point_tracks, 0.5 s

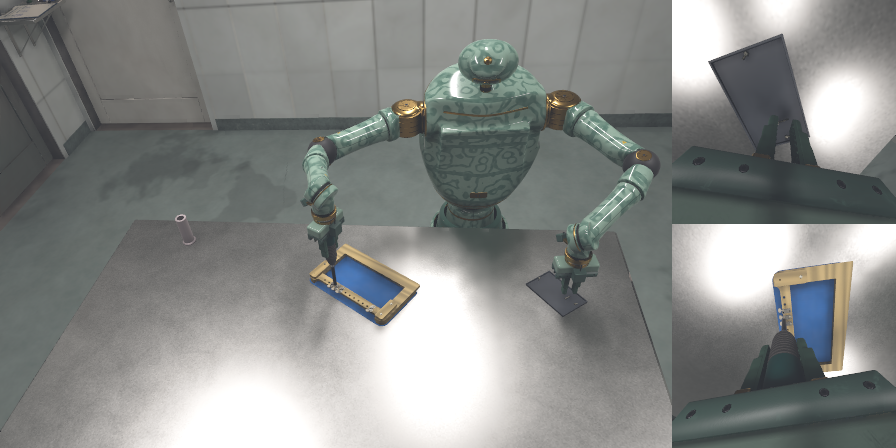R -18 72 1557, 10 74 66, 59 -58 56, 35. L 678 189 1557, 12 74 66, 99 -7 -10, 18. Base. Camera 1282, -11 -74 -66
0: (323.9, 216.9, 1.477)
1: (322.9, 253.6, 1.542)
2: (334.2, 242.0, 1.573)
10: (575.8, 259.3, 1.478)
11: (575.2, 287.7, 1.555)
12: (561.7, 288.4, 1.559)
base: (0.000, 0.000, 0.000)

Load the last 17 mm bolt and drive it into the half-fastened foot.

0: (323.8, 216.4, 1.477)
1: (324.0, 252.1, 1.544)
2: (333.3, 242.6, 1.569)
10: (577.9, 257.1, 1.474)
11: (576.2, 288.0, 1.546)
12: (564.7, 284.3, 1.561)
